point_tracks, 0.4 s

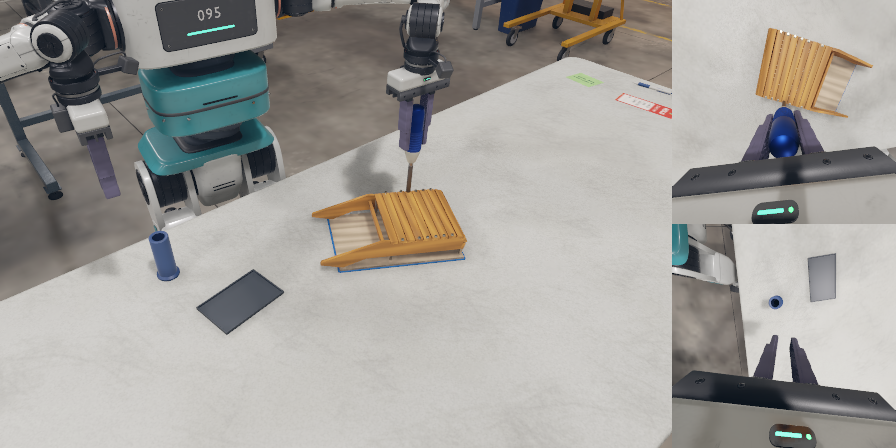R -391 -66 934, 0 78 63, 51 54 -67, 22. L 168 -182 1182, 1 78 63, -84 34 -41, 37. Base. Camera 809, 0 -77 -63
0: (88.0, 122.5, 0.858)
1: (105.6, 178.7, 0.948)
2: (111.2, 190.8, 0.920)
10: (417.0, 88.3, 1.106)
11: (401.6, 143.2, 1.170)
12: (422.2, 135.9, 1.194)
base: (0.000, 0.000, 0.000)

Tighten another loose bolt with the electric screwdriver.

0: (88.2, 122.6, 0.858)
1: (105.8, 178.8, 0.948)
2: (111.4, 190.9, 0.919)
10: (417.1, 88.7, 1.107)
11: (403.7, 143.0, 1.173)
12: (420.5, 136.9, 1.193)
